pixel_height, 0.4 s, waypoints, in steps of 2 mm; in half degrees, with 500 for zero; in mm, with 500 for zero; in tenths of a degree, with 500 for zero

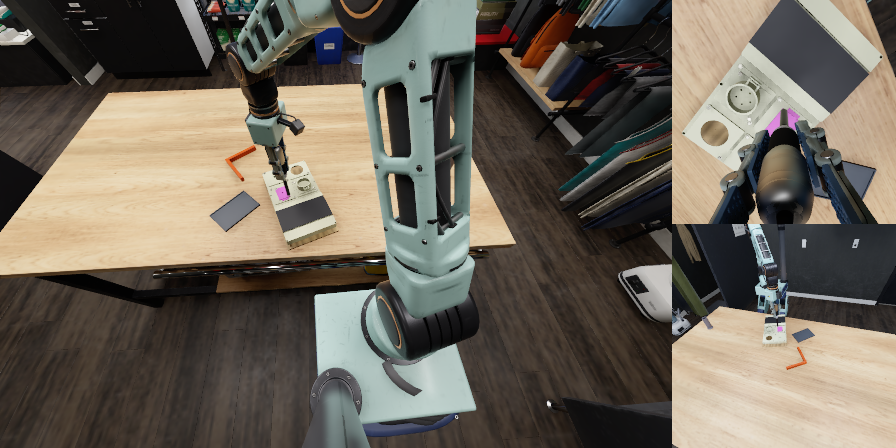R -160 490 470, -1 100 -1, -18 -1 -98, 30. Base. Camera 1427, 0 87 50, 100 0 0

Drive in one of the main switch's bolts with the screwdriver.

R280169468501500499490 B500500500
